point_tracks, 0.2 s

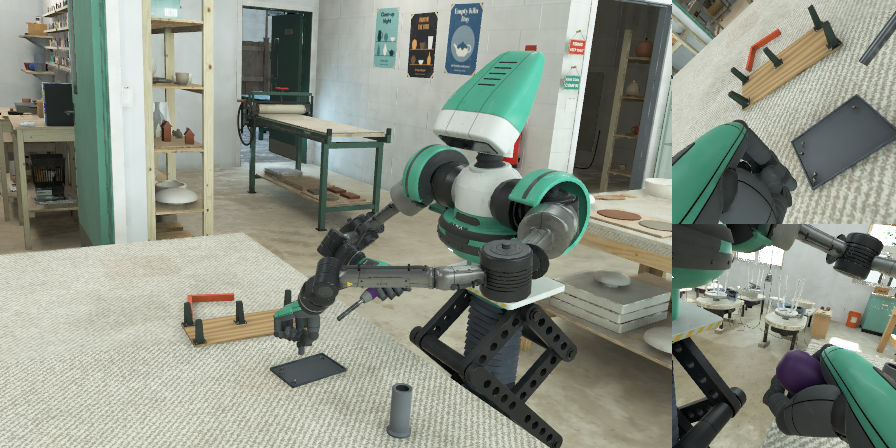R 163 183 1527, 56 80 22, 52 -13 -85, 0, tips 35 63 103, 19 35 71, 6 36 68, -9 33 63, -22 32 60. L -75 266 1312, -5 97 24, 60 22 -77, 0, tips 21 -44 81, 17 -47 124, 6 -43 74, -10 -40 66, -22 -39 60. Base. Camera 686, 5 -97 -25
0: (374.5, 259.4, 1.500)
1: (398.8, 297.8, 1.535)
2: (403.8, 297.6, 1.518)
3: (0.035, 0.063, 0.103)
4: (0.019, 0.035, 0.071)
5: (0.006, 0.036, 0.068)
6: (-0.009, 0.033, 0.063)
7: (-0.022, 0.032, 0.060)
10: (301.5, 295.4, 1.283)
11: (302.2, 350.6, 1.304)
12: (297.0, 347.1, 1.320)
13: (0.021, -0.044, 0.081)
14: (0.017, -0.047, 0.124)
15: (0.006, -0.043, 0.074)
16: (-0.010, -0.040, 0.066)
17: (-0.022, -0.039, 0.060)
base: (0.000, 0.000, 0.000)

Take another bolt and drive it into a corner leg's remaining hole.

0: (371.8, 276.0, 1.515)
1: (395.6, 313.8, 1.550)
2: (400.5, 313.8, 1.533)
3: (0.034, 0.065, 0.102)
4: (0.021, 0.045, 0.055)
5: (0.006, 0.045, 0.056)
6: (-0.011, 0.044, 0.055)
7: (-0.022, 0.042, 0.049)
10: (301.5, 295.4, 1.283)
11: (302.3, 350.6, 1.304)
12: (297.0, 347.1, 1.320)
14: (0.017, -0.048, 0.125)
